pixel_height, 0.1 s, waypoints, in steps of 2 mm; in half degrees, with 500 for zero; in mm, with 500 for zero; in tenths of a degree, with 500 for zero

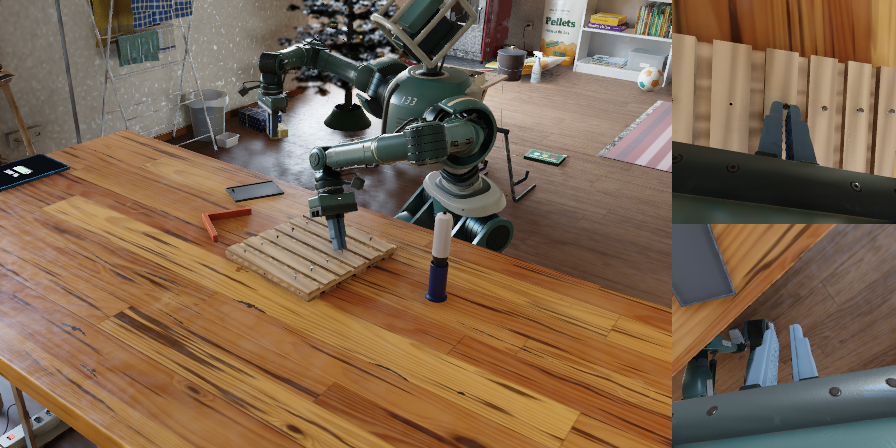R -178 701 1979, 0 100 1, -44 -1 90, 14. L 24 784 1429, 18 85 -49, -78 -18 -60, 6. Base. Camera 1592, 1 45 89, 100 -2 0

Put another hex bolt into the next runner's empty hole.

R272131445 L339244403500500500494 B500500500
